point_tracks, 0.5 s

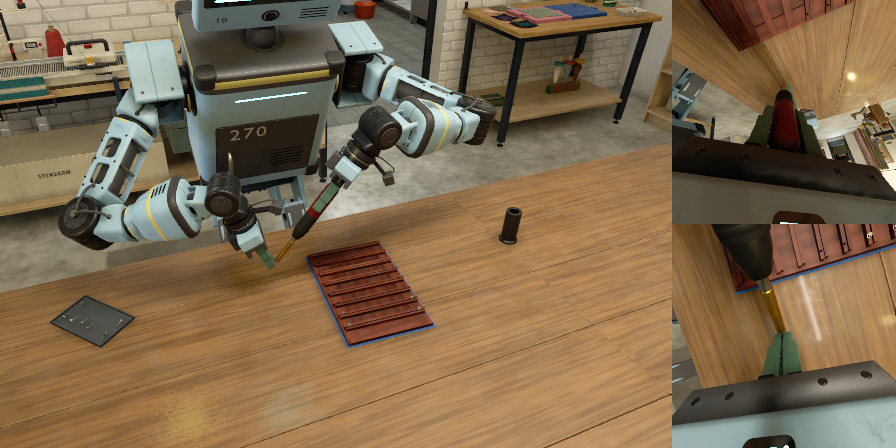R -151 84 1238, 37 69 62, 29 54 -79, 2. L -33 -44 1191, -60 74 31, -14 28 -95, 30. Base. Camera 1604, 1 -82 -57
0: (243.0, 223.5, 1.164)
1: (267.5, 257.4, 1.247)
2: (269.3, 263.1, 1.230)
10: (353.3, 160.0, 1.154)
11: (317.9, 205.6, 1.167)
12: (321.8, 200.0, 1.215)
base: (0.000, 0.000, 0.000)

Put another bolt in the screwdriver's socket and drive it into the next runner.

0: (229.5, 233.0, 1.168)
1: (267.1, 257.5, 1.247)
2: (268.8, 262.9, 1.231)
10: (353.3, 160.0, 1.155)
11: (318.9, 203.8, 1.182)
12: (320.5, 201.6, 1.201)
